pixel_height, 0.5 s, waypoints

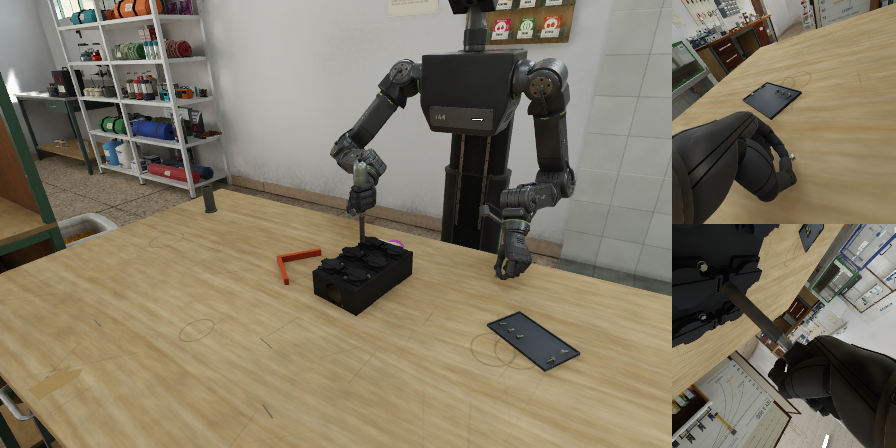R 5 359 869, -77 11 -63, 64 16 -75, 0, tips 30 53 86, 16 29 61, 4 26 63, -7 22 60, -17 23 59. L 380 553 840, -33 94 -2, -5 0 100, 0, tips 15 -33 90, 16 -45 92, 6 -36 57, -9 -35 50, -18 -34 45. Base. Camera 577, -2 42 91, 100 5 0

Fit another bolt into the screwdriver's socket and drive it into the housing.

R345206219499500500500t499502499i501507484m500512484r499515485l499512478 L484261016501496501500t500499500i500502499m500500500r500500500l500500500 B500500500
